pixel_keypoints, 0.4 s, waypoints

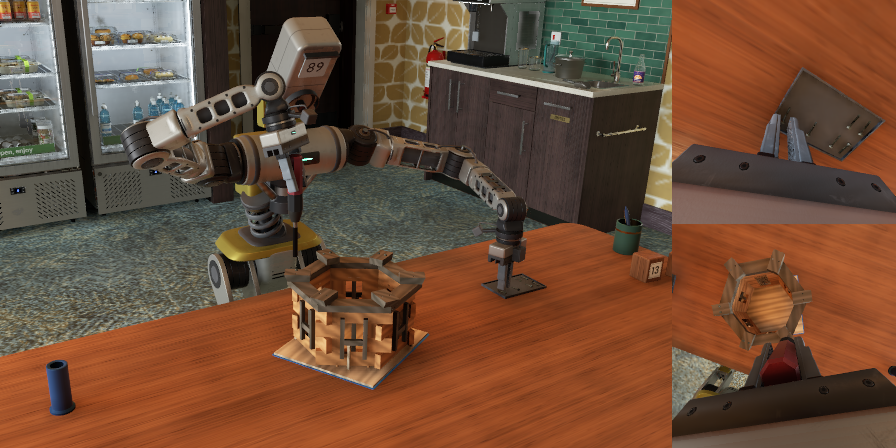R -82 -84 1516, 25 95 20, -45 30 -84, 30. L 444 158 1906, -1 94 34, 69 -24 68, 12. Base. Camera 827, 1 -94 -34

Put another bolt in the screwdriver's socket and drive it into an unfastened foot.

R445355500463437492458440508 L670529504669590503663595504
